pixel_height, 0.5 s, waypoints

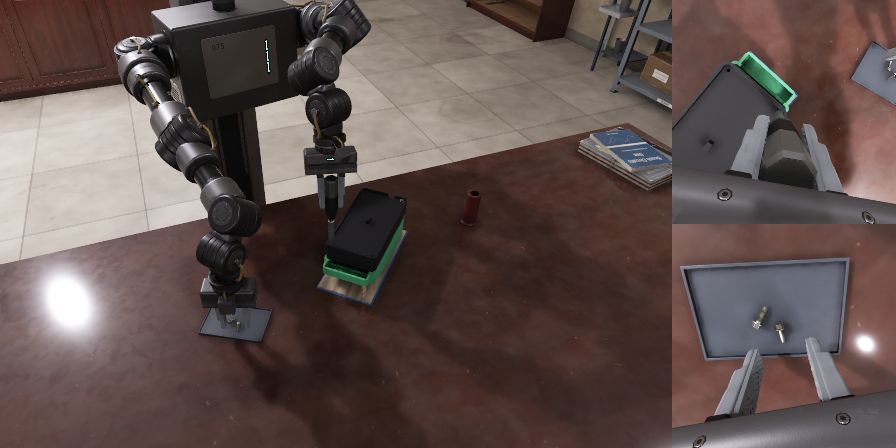R -224 881 717, 0 100 0, 100 0 1, 42. L -11 678 890, 2 97 -25, -99 0 -10, 29. Base. Camera 922, 0 64 77, 100 0 0

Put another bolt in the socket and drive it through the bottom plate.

R235321041 L331196259501500501471 B500500500
